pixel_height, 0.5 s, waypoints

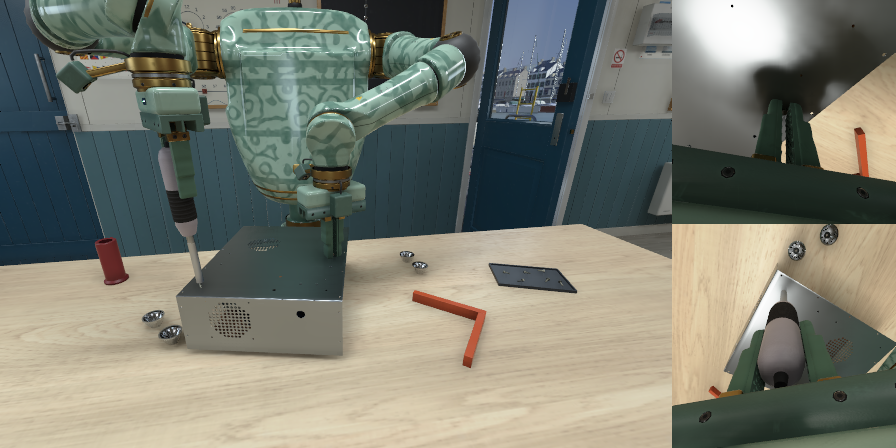R -210 98 418, -1 100 3, -63 -3 77, 31. L -9 247 524, 0 100 0, 89 0 45, 6. Base. Camera 364, 0 35 94, 100 1 0

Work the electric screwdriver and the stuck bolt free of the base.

R182186265500500500469 L332252110500500500497 B500500500
